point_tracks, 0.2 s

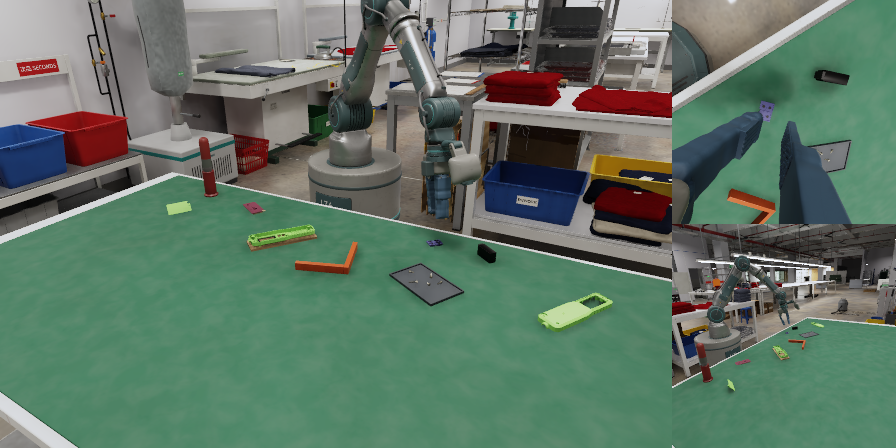R 267 -27 1193, 6 97 22, 20 20 -96, 28. Base. Camera 588, -2 -90 -43
0: (439.5, 165.2, 1.167)
1: (436.4, 210.8, 1.216)
2: (444.2, 214.2, 1.170)
base: (0.000, 0.000, 0.000)

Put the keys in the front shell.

0: (439.2, 169.2, 1.171)
1: (436.1, 214.5, 1.220)
2: (443.9, 218.0, 1.175)
